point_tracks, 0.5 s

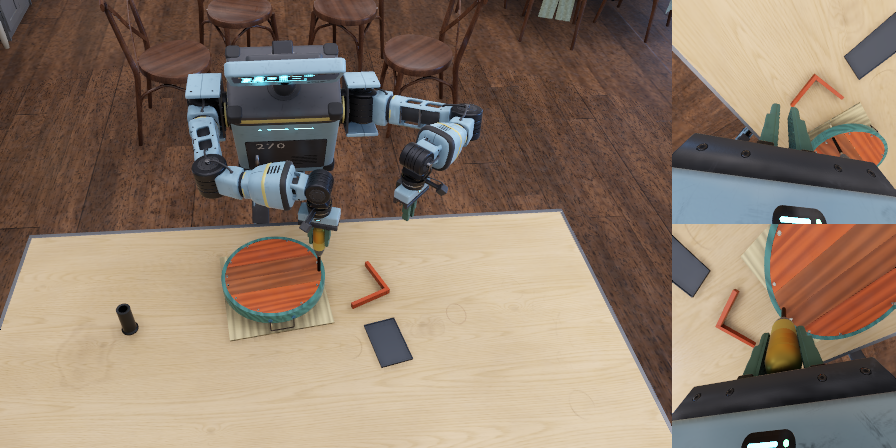R -48 47 1755, -2 70 72, -98 -16 13, 35. L 210 -28 1771, -2 70 71, -64 54 -55, 13. Base. Camera 1495, 3 -70 -71
0: (318.4, 209.6, 1.669)
1: (327.5, 240.9, 1.752)
2: (309.0, 237.8, 1.759)
10: (411.9, 182.4, 1.685)
11: (404.0, 216.3, 1.762)
12: (410.5, 210.2, 1.780)
base: (0.000, 0.000, 0.000)

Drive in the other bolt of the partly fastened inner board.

0: (318.4, 211.1, 1.674)
1: (325.1, 241.9, 1.757)
2: (311.4, 239.6, 1.762)
10: (411.9, 182.6, 1.684)
11: (404.0, 216.5, 1.761)
12: (410.5, 210.4, 1.779)
